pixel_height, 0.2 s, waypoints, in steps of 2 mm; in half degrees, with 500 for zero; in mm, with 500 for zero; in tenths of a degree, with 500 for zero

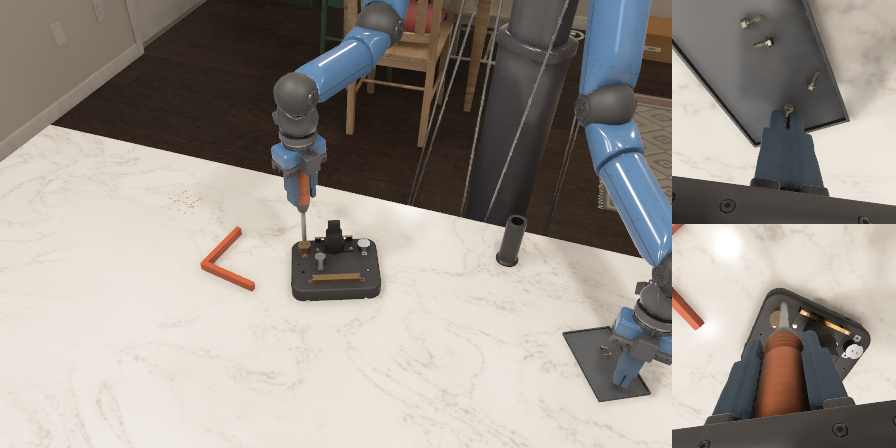R -71 741 899, 0 100 0, 79 0 62, 32. L 497 885 571, -14 97 -18, 89 4 -46, 2. Base. Camera 1674, 0 68 74, 100 0 0

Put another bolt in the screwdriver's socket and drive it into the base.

R301194465499500500468 L598363398503486511498 B500500500
